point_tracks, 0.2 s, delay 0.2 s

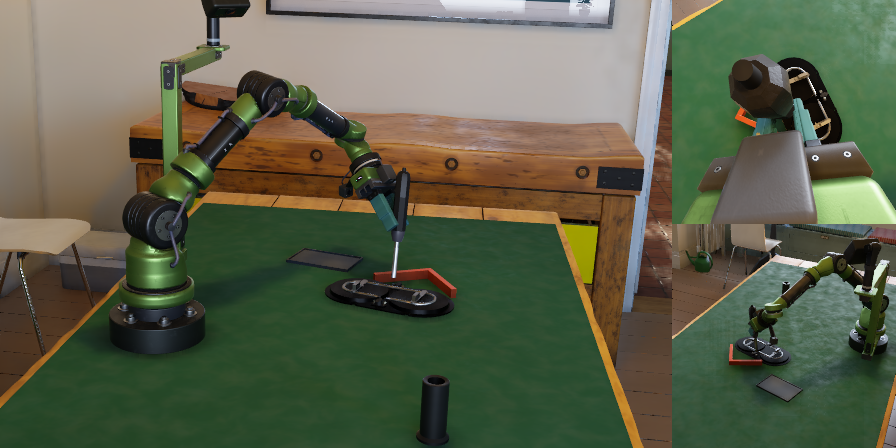R 122 -2 1945, 42 86 -29, -62 4 -78, 28. Camera 1449, 3 -96 -29
0: (369.4, 172.7, 1.980)
1: (401.4, 221.5, 1.963)
2: (388.0, 222.4, 1.926)

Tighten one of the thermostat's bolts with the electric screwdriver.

0: (369.3, 172.2, 1.979)
1: (397.5, 221.3, 1.952)
2: (391.9, 221.8, 1.937)
